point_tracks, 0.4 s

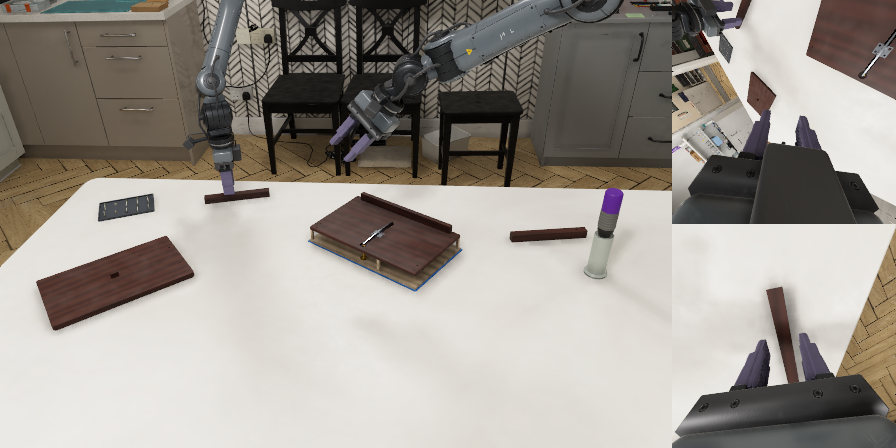R -295 -106 1608, 5 84 54, -16 -53 84, 42. L 17 -162 1239, -62 63 47, 63 76 -18, 38. Base. Camera 812, -5 -84 -54
0: (221.2, 144.9, 1.544)
1: (227.8, 190.1, 1.582)
2: (227.8, 179.4, 1.634)
10: (380.3, 106.0, 1.183)
11: (351.6, 156.7, 1.234)
12: (334.4, 136.8, 1.244)
base: (0.000, 0.000, 0.000)

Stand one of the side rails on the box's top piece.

0: (222.4, 149.9, 1.551)
1: (229.0, 194.7, 1.590)
2: (228.9, 184.0, 1.641)
10: (380.4, 106.2, 1.183)
11: (351.6, 156.8, 1.234)
12: (334.5, 136.9, 1.244)
